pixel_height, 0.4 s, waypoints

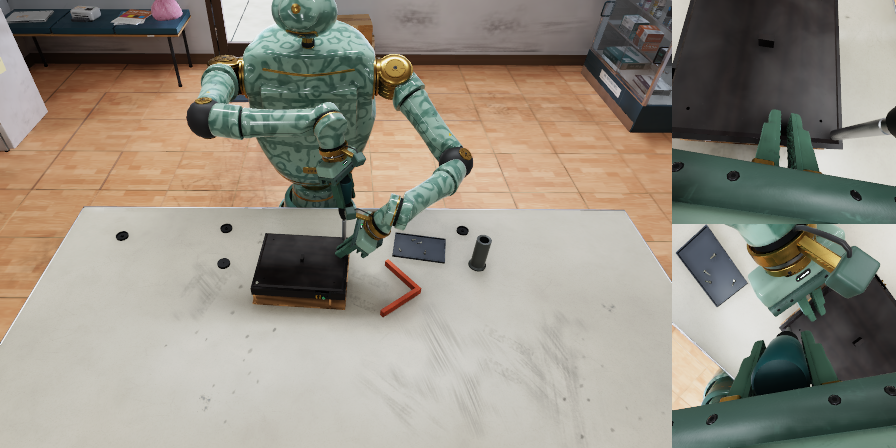R 24 776 938, 22 97 -14, -54 0 -84, 37. L 14 908 881, -64 76 12, 19 0 98, 9. Base. Camera 991, 0 68 74, 100 0 0

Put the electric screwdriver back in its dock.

R345198213500500501463 L340250081500500501501 B500500500
